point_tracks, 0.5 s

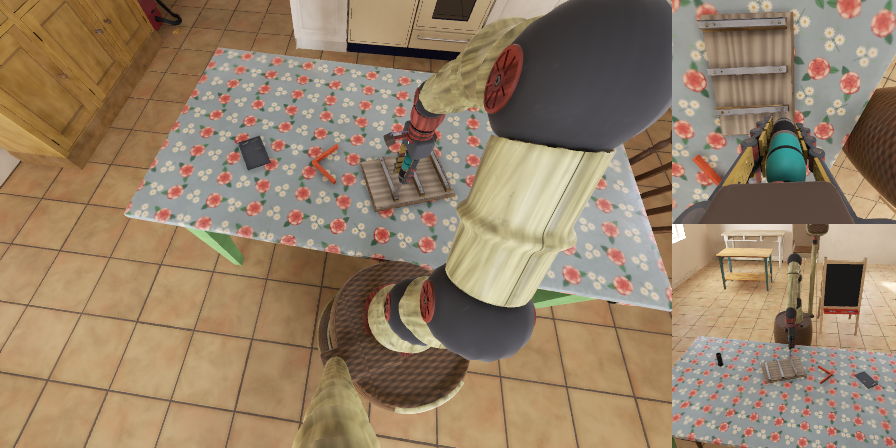R 214 -160 823, 0 42 91, 22 89 -41, 34. Base. Camera 1623, 0 -41 -91
0: (413.3, 146.2, 0.714)
1: (400.1, 165.5, 0.834)
2: (405.7, 179.2, 0.812)
base: (0.000, 0.000, 0.000)

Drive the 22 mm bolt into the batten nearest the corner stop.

0: (412.9, 147.6, 0.718)
1: (401.4, 170.9, 0.831)
2: (403.5, 176.0, 0.823)
